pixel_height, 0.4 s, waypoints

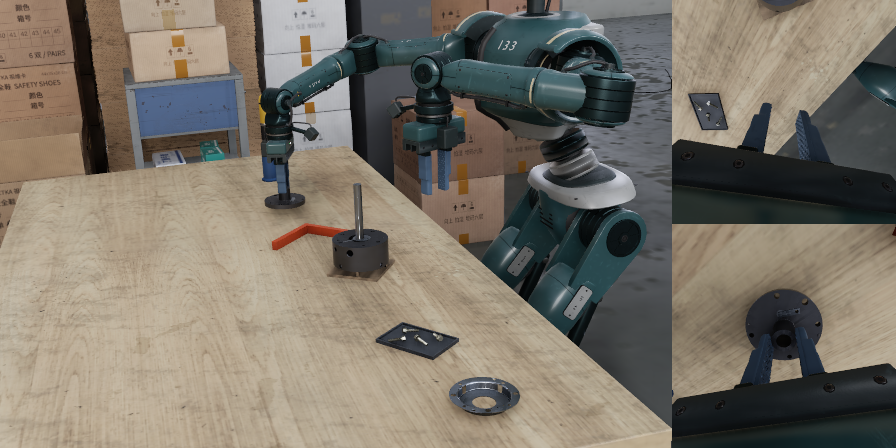R -160 594 2034, 0 100 0, -13 0 -99, 28. L 155 459 1522, 0 100 0, 80 0 59, 31. Base. Camera 660, -2 32 95, 100 6 0

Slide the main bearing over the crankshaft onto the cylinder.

R289172103500546500484 L434184202 B500500500
